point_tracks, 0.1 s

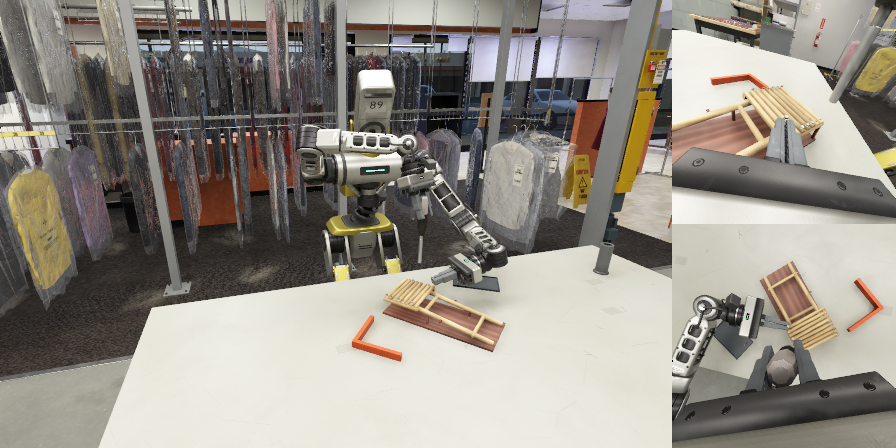R 263 -30 1098, 26 96 3, -78 23 -58, 28. L 305 171 1129, -93 34 -13, -24 -32 92, 2. Base. Camera 630, -2 -94 -34
0: (413.4, 173.8, 1.095)
1: (428.9, 211.3, 1.112)
2: (418.6, 214.7, 1.084)
10: (470.1, 265.1, 1.144)
11: (433.5, 277.4, 1.139)
12: (437.0, 280.8, 1.119)
base: (0.000, 0.000, 0.000)

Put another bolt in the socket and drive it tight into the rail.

0: (423.7, 165.8, 1.099)
1: (436.2, 204.2, 1.108)
2: (432.0, 205.5, 1.096)
10: (473.2, 259.9, 1.167)
11: (436.8, 270.0, 1.161)
12: (440.4, 273.2, 1.140)
